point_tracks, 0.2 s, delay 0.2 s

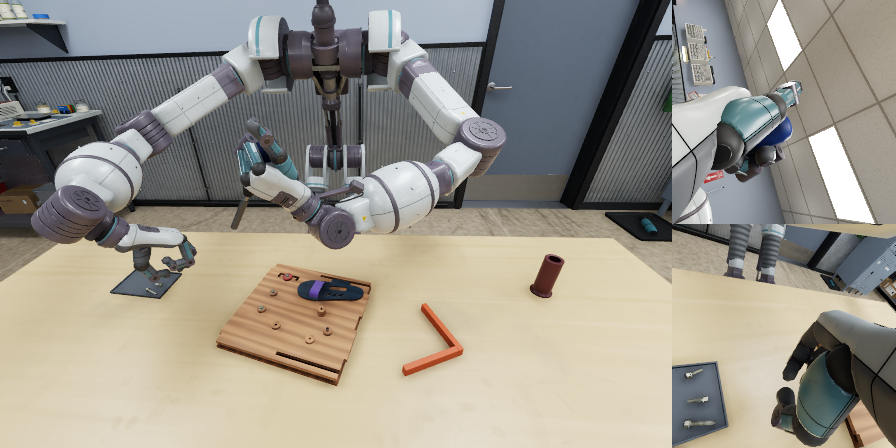R -395 124 732, 5 86 51, 77 -35 52, 2, tips 24 42 134, 27 75 135, 9 55 92. L -162 -170 527, -49 -87 6, 50 -23 83, 0, tips 86 -117 98, 31 -42 88, 7 -41 72. Base. Camera 550, -3 -85 -52
0: (156.5, 232.4, 0.671)
1: (169.0, 275.7, 0.727)
2: (178.5, 271.7, 0.738)
3: (0.024, 0.042, 0.134)
4: (0.027, 0.075, 0.135)
5: (0.009, 0.055, 0.092)
10: (275.6, 185.0, 0.521)
11: (247.2, 126.6, 0.536)
12: (238.6, 126.2, 0.519)
13: (0.086, -0.117, 0.098)
14: (0.031, -0.042, 0.088)
15: (0.007, -0.041, 0.072)
base: (0.000, 0.000, 0.000)

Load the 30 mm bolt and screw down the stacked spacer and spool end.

0: (148.4, 232.1, 0.675)
1: (161.4, 275.4, 0.730)
2: (170.1, 270.4, 0.745)
3: (0.024, 0.042, 0.133)
10: (275.6, 184.7, 0.521)
11: (247.3, 126.6, 0.537)
12: (238.7, 126.0, 0.520)
13: (0.084, -0.118, 0.098)
14: (0.032, -0.042, 0.081)
15: (0.008, -0.045, 0.070)
